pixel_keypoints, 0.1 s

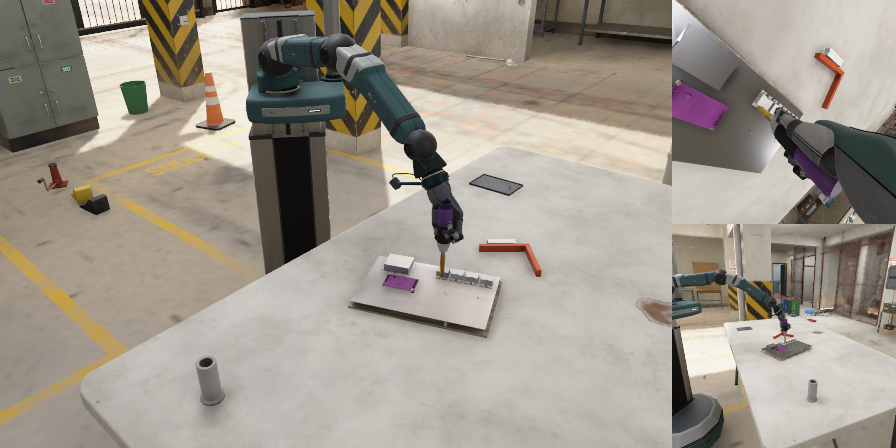R 252 46 1286, -8 86 -50, 74 39 54, 0, tips 72 92 78, 22 50 84, 5 42 72. Base. Camera 815, -4 -88 -48

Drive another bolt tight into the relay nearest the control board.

R609464500607528500613532500t492503502i500499494m500502494 B500500500
